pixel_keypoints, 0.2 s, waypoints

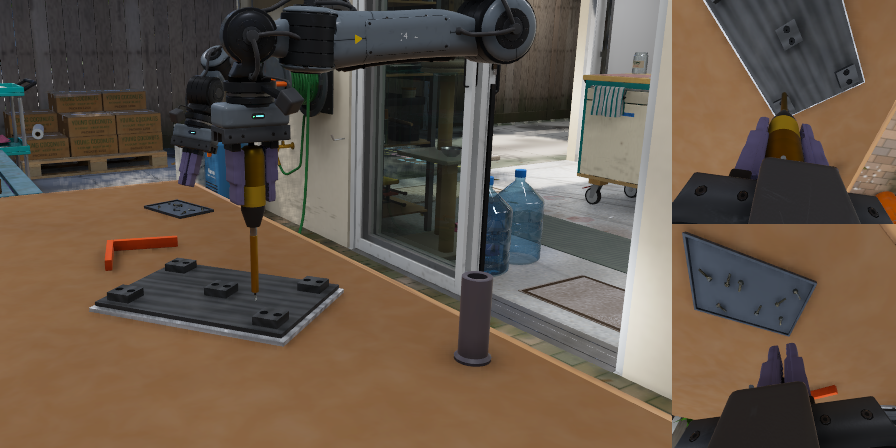R -340 -99 1603, -20 98 -2, 96 19 -20, 8. L -114 -42 963, -1 97 26, 86 -13 49, 35. Base. Camera 400, 1 -97 -26

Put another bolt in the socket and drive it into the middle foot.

R363372517349446522361450516 L414320499432449497401455502 B500500500
